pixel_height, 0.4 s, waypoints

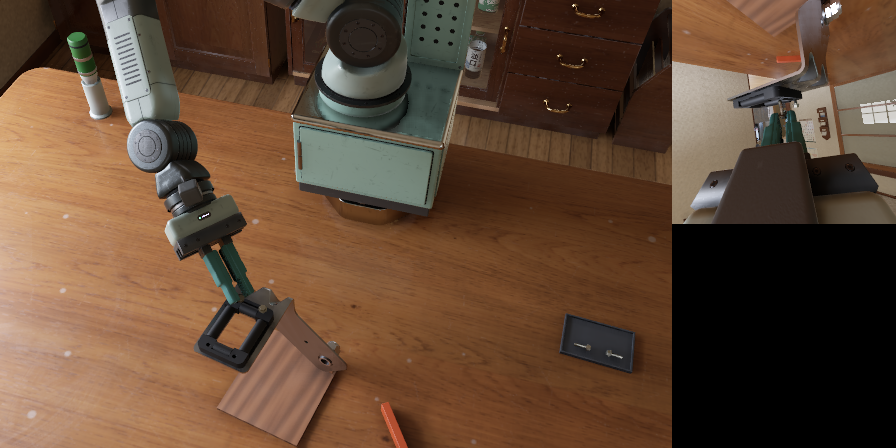R -126 773 530, 48 51 -72, 83 2 56, 11. Camera 1002, 1 77 64, 100 -1 0

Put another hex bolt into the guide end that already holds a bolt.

R238290226497500498489
